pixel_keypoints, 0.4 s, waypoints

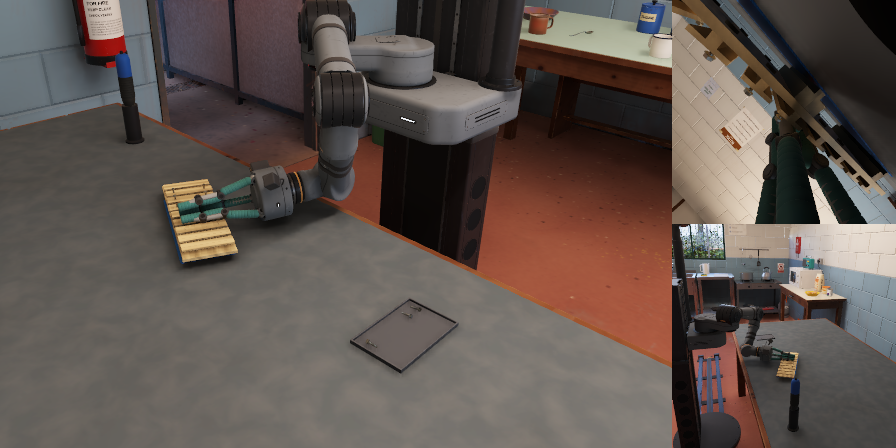R -284 -22 1178, -94 23 -26, 6 85 52, 12. Base. Camera 612, 1 -87 -49

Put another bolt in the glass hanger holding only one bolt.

R411458496348468496352489496 B500500500
